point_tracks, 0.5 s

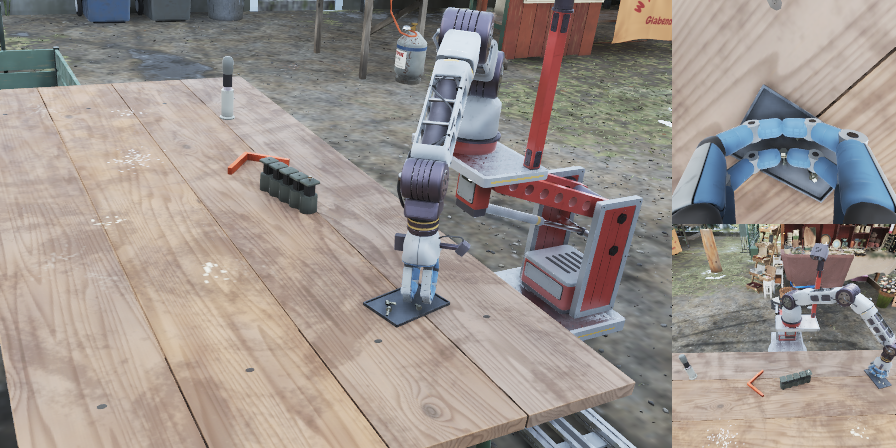R 166 147 1495, 1 91 42, -28 40 -87, 0, tips 18 -7 130, 18 5 129, -18 10 131, -18 -12 131. Base. Camera 1544, 7 -90 -44
0: (421.2, 243.0, 1.445)
1: (419.8, 295.1, 1.503)
2: (417.9, 300.0, 1.486)
3: (0.018, -0.007, 0.130)
4: (0.018, 0.005, 0.129)
5: (-0.018, 0.010, 0.131)
6: (-0.018, -0.012, 0.131)
base: (0.000, 0.000, 0.000)

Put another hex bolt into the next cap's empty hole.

0: (422.5, 233.3, 1.436)
1: (421.1, 286.1, 1.494)
2: (419.2, 290.9, 1.477)
3: (0.018, -0.005, 0.129)
4: (0.018, 0.000, 0.127)
5: (-0.018, 0.003, 0.127)
6: (-0.018, -0.005, 0.127)
